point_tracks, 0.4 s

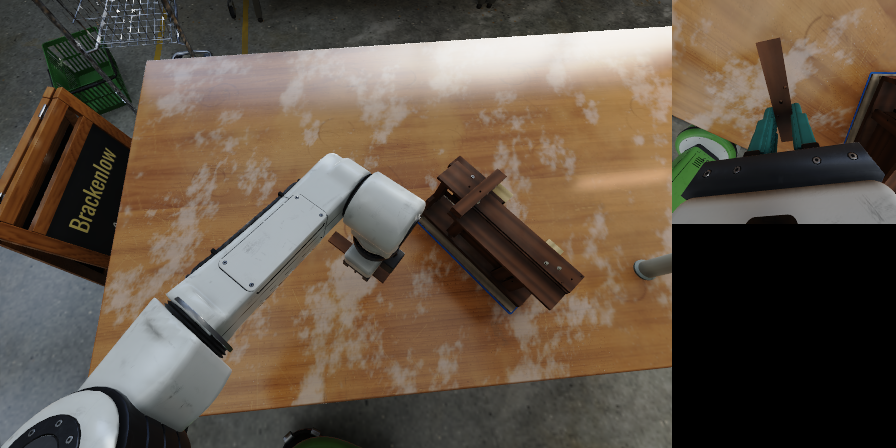R 60 71 579, 0 37 93, 63 -73 29, 23. Base. Head 20 68. Camera 706, 0 -37 -93
0: (374.5, 240.6, 0.467)
1: (360.0, 269.9, 0.573)
2: (373.8, 252.2, 0.585)
base: (0.000, 0.000, 0.000)
head: (0.349, 1.188)

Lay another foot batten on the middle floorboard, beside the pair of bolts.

0: (427.4, 238.6, 0.432)
1: (404.3, 264.2, 0.541)
2: (413.7, 258.3, 0.545)
